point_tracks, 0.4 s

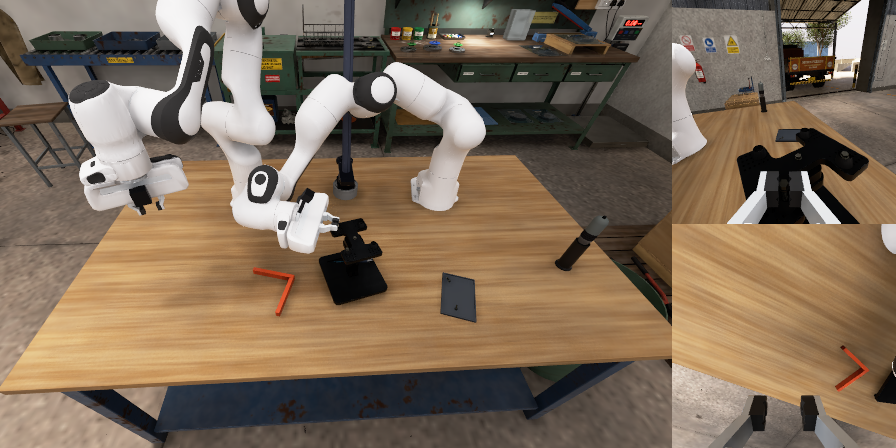R -456 -41 745, -2 73 69, 88 -31 36, 28. L -6 -1 828, 98 13 -14, -19 73 -66, 8. Camera 770, 1 -72 -69
0: (127.7, 164.4, 0.662)
1: (138.6, 209.2, 0.736)
2: (160.1, 203.5, 0.753)
10: (290.7, 217.1, 0.845)
11: (331.9, 226.4, 0.819)
12: (333.9, 218.9, 0.838)

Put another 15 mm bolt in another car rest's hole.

0: (127.7, 164.3, 0.662)
1: (138.6, 209.2, 0.736)
2: (160.1, 203.5, 0.753)
10: (290.7, 217.3, 0.845)
11: (332.0, 226.2, 0.820)
12: (333.8, 219.4, 0.837)
